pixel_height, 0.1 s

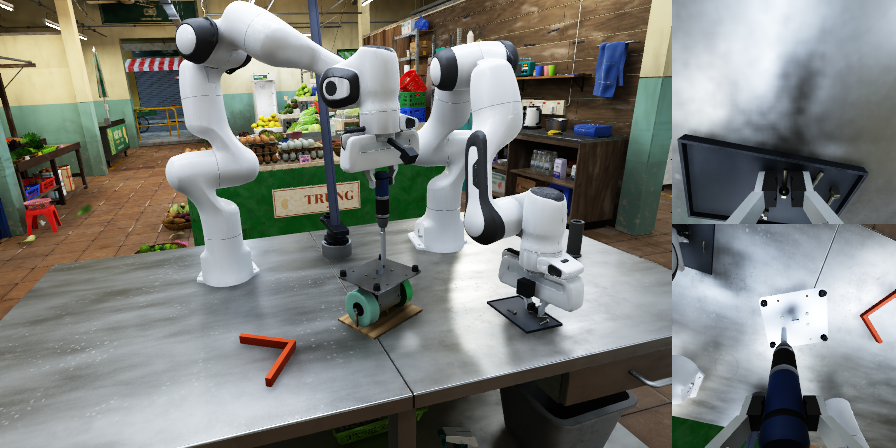R 94 209 949, 1 100 0, -84 1 -54, 31. L 451 523 902, 0 100 0, 49 0 -87, 11. Camera 541, -1 31 95, 100 5 0

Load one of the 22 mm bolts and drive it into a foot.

R381179333500500500469 L534306017
